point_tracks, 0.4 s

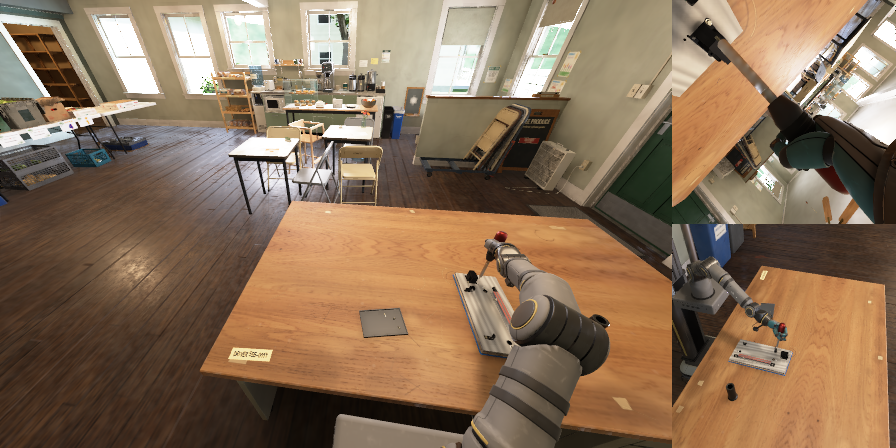R 593 72 788, 87 -8 49, -48 -37 80, 0, tips 30 55 85, 17 30 60, 5 29 59. Base. Camera 732, 0 -80 -59
0: (484.8, 248.0, 0.730)
1: (506.5, 244.8, 0.780)
2: (500.4, 242.3, 0.796)
3: (0.030, 0.055, 0.085)
4: (0.017, 0.030, 0.060)
5: (0.005, 0.029, 0.059)
base: (0.000, 0.000, 0.000)

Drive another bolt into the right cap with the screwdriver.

0: (505.9, 263.6, 0.727)
1: (531.8, 256.8, 0.761)
2: (525.5, 253.3, 0.777)
3: (0.028, 0.064, 0.080)
4: (0.018, 0.037, 0.043)
5: (0.004, 0.039, 0.046)
